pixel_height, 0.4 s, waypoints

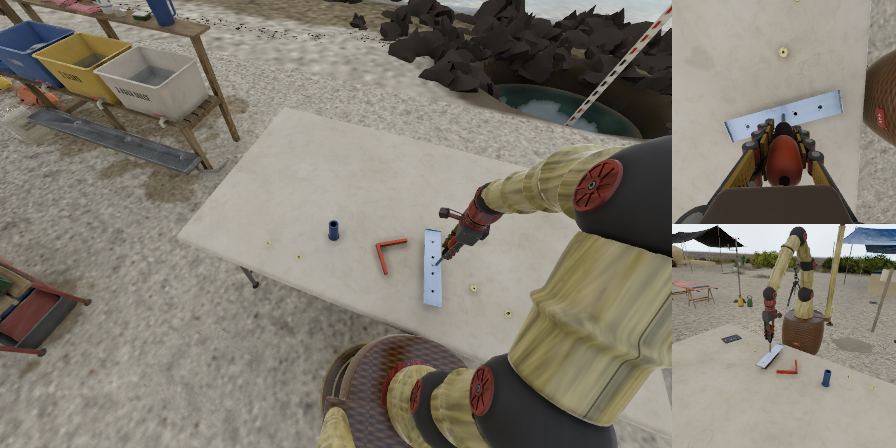R 374 758 370, -1 100 0, -42 -1 -91, 31. Base. Camera 942, 0 85 53, 100 0 0

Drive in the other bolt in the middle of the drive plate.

R450249186500469500485 B500499500
